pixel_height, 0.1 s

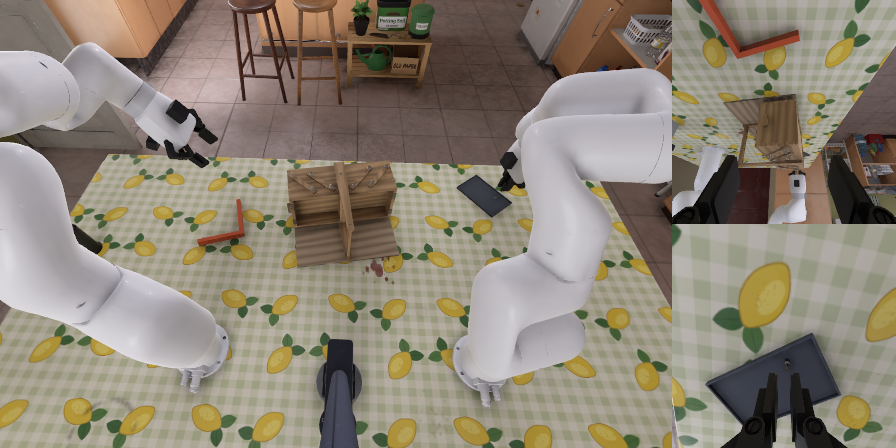R 523 725 632, 0 100 0, 14 0 -99, 11. L -326 540 582, 57 82 -2, 4 0 100, 75. Camera 796, 0 83 55, 100 0 0

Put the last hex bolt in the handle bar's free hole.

R505183066500500500499 L204148256
